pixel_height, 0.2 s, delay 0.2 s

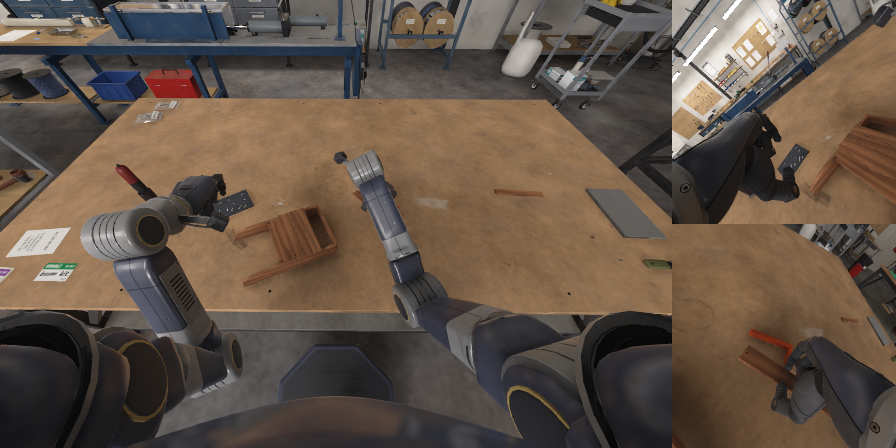R 114 555 460, -10 99 -6, 71 12 70, 11, tips 18 30 106, 17 66 108, 6 45 63, -10 43 56, -22 42 51. L -270 415 343, 0 94 35, 0 35 -94, 27, tips 16 -18 106, 16 -76 107, 6 -44 74, -10 -40 66, -21 -39 60. Base. Head 0 55. Camera 670, 0 82 57, 100 0 0

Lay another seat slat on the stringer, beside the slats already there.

R341208114496521503489t501512494i502488494m500500500r500499500l500500500 L222205255500500500501t500500501i499500500m500500500r500500500l500500500 B500500500
